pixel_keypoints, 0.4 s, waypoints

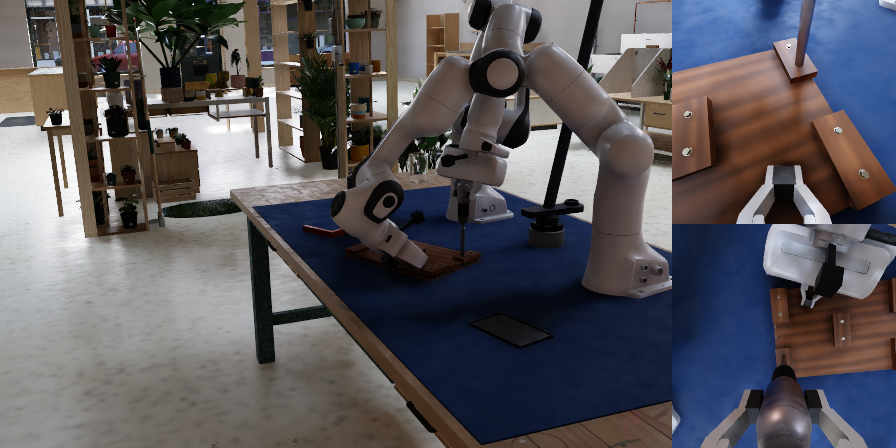R 332 -79 1838, -26 97 3, -62 -19 76, 34. L 207 94 1847, 72 51 46, 41 23 -89, 0. Camera 610, -3 -96 -26

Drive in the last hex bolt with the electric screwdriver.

R639380499630447507624445492 L547520501580557499576552502
